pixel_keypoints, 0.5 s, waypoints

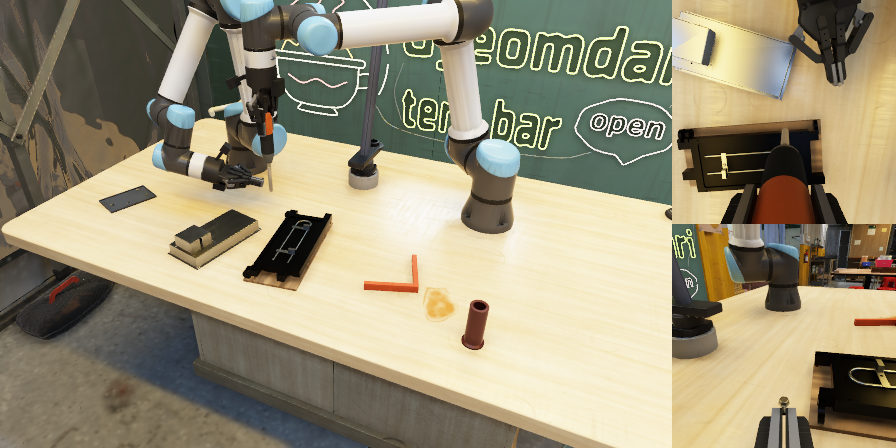R -239 -127 1509, 97 25 6, -9 54 -84, 2. L -179 -253 1298, 0 84 54, 35 -50 79, 35. Camera 811, 0 -84 -54

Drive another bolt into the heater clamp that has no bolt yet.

R379419500420433498418436502 L417251553428316543413321560
